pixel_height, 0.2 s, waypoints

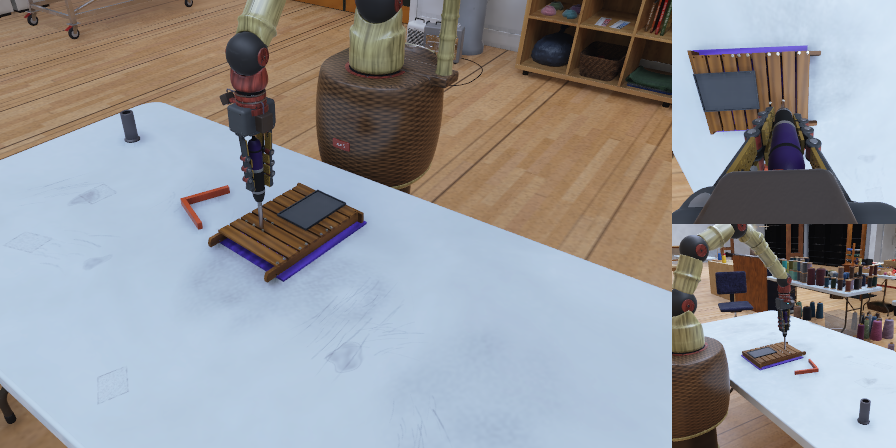R -173 652 1097, 0 100 -3, -65 -2 -76, 29. Base. Camera 828, 0 58 82, 100 0 0

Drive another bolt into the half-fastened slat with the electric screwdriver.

R256179173500500500471
